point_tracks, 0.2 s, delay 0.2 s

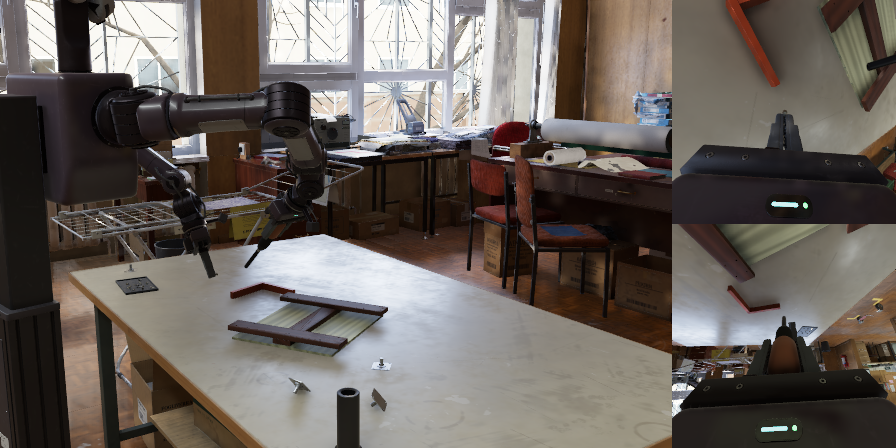R -163 22 1902, -49 58 65, -72 15 -68, 35. L -353 139 2092, 36 92 -16, 23 -25 -94, 2. Base. Camera 651, 0 -98 -21
0: (292.9, 203.4, 1.824)
1: (279.9, 229.7, 1.920)
2: (263.5, 233.1, 1.883)
10: (196.2, 233.1, 2.111)
11: (210.4, 271.5, 2.082)
12: (209.8, 272.9, 2.102)
base: (0.000, 0.000, 0.000)

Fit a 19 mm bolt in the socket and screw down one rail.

0: (292.8, 203.0, 1.824)
1: (274.7, 230.3, 1.908)
2: (268.7, 231.5, 1.895)
10: (211.0, 234.6, 2.089)
11: (225.2, 272.6, 2.052)
12: (229.4, 272.3, 2.070)
